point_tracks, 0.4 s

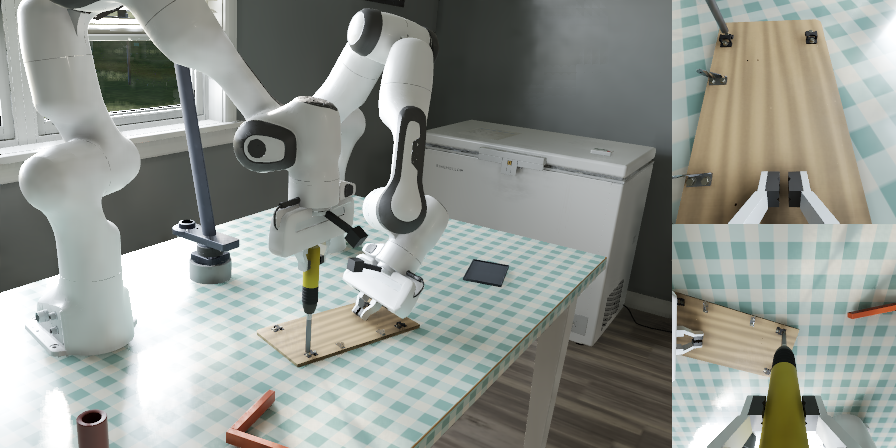R -43 65 1180, -4 95 31, -59 23 -78, 29. L 54 186 1399, -59 79 -14, -56 -28 78, 7. Camera 635, 5 -95 -31
0: (312.8, 194.6, 1.143)
1: (319.4, 255.6, 1.199)
2: (302.4, 263.1, 1.161)
10: (393.6, 265.3, 1.415)
11: (357.0, 308.1, 1.409)
12: (364.4, 313.0, 1.388)

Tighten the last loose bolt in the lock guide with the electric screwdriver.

0: (318.0, 189.3, 1.148)
1: (319.4, 252.5, 1.192)
2: (312.6, 255.4, 1.177)
10: (393.3, 267.7, 1.417)
11: (355.4, 309.8, 1.415)
12: (365.6, 316.5, 1.386)
